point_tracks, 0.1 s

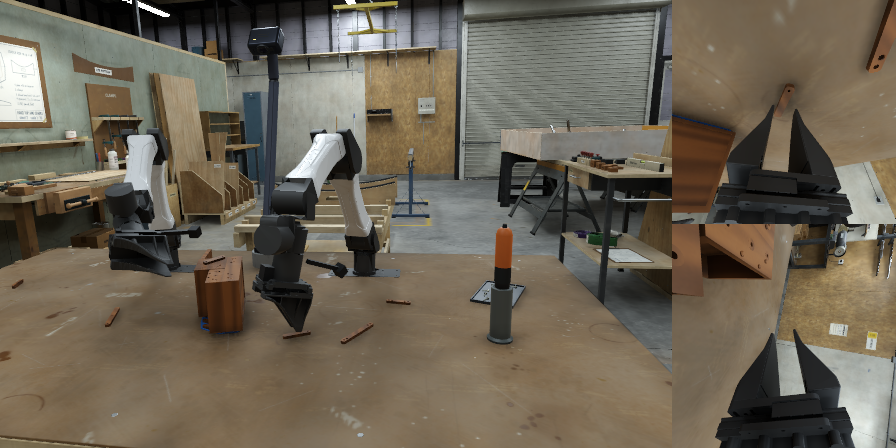R -336 87 945, 51 47 -72, 28 -88 -38, 25. L -78 200 947, -18 98 6, 45 14 -88, 26. Camera 419, -3 -98 -21
0: (153.2, 236.8, 1.032)
1: (165.5, 275.8, 0.954)
2: (168.6, 257.0, 0.937)
10: (306.6, 264.6, 0.939)
11: (300.3, 326.8, 0.927)
12: (291.7, 319.3, 0.967)

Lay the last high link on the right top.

0: (153.2, 236.8, 1.032)
1: (165.4, 275.8, 0.954)
2: (168.6, 257.0, 0.937)
10: (308.3, 266.9, 0.936)
11: (299.9, 328.9, 0.927)
12: (292.8, 320.6, 0.968)
